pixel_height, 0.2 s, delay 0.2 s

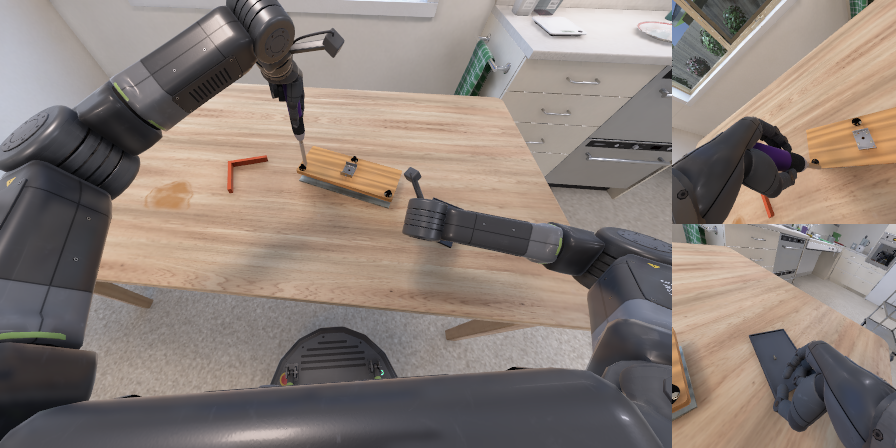R 248 527 329, -7 95 32, 97 0 23, 1, tips 18 35 106, 18 59 108, 7 43 74, -10 40 66, -21 39 60. L -93 317 502, -2 100 -5, 0 -5 -100, 23, tips 15 -27 124, 23 -65 125, 6 -65 125, -10 -43 56, -22 -42 51. Base. Head -3 53. Camera 561, 0 84 54, 100 0 0

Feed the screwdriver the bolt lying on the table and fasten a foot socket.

R438226035498528498501t500500500i500500500m500500500r500500500l500500500 L298116236502501510485t503479493i499510497m500509496r500501500l500500500 B500500500
